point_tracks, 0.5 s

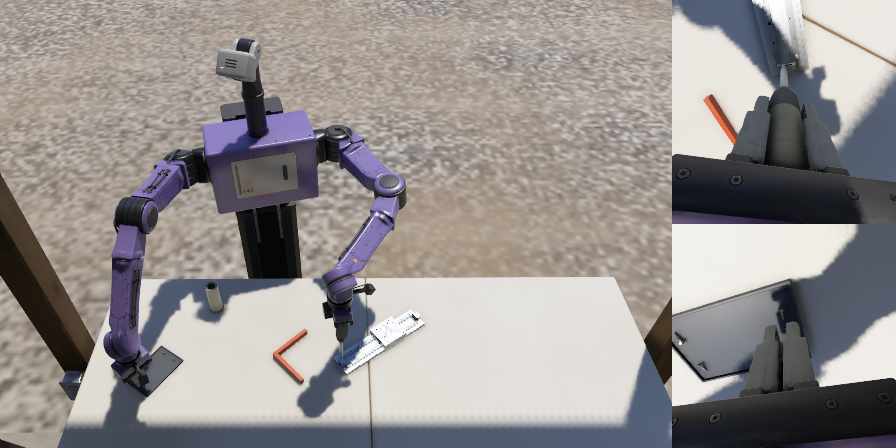R -573 452 1624, -5 68 74, -64 54 -54, 8. L 13 295 1571, 2 72 69, 22 67 -70, 29. Base. Camera 1486, -2 -72 -70
0: (128.8, 357.8, 1.536)
1: (142.0, 375.0, 1.632)
2: (134.1, 381.6, 1.617)
10: (339.0, 301.2, 1.487)
11: (341.7, 334.8, 1.553)
12: (337.6, 320.8, 1.588)
base: (0.000, 0.000, 0.000)

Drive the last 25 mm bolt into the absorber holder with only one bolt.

0: (128.9, 358.1, 1.536)
1: (142.2, 375.2, 1.632)
2: (134.0, 382.1, 1.616)
10: (339.3, 302.6, 1.491)
11: (340.6, 331.8, 1.567)
12: (338.9, 326.0, 1.581)
